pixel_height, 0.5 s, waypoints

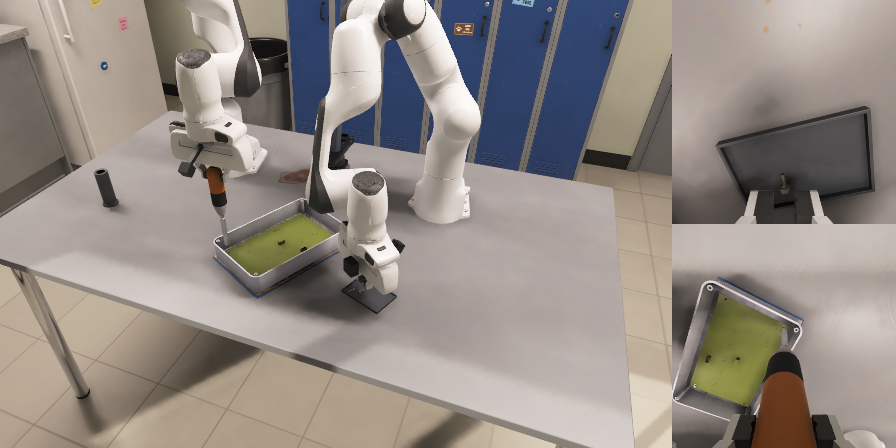R -291 617 1035, 0 100 0, -93 0 37, 36. L 65 841 910, 0 100 0, 53 0 -85, 14. Camera 880, 0 59 81, 100 1 0

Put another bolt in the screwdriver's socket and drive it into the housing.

R214173265500500500464 L363285018500484500505
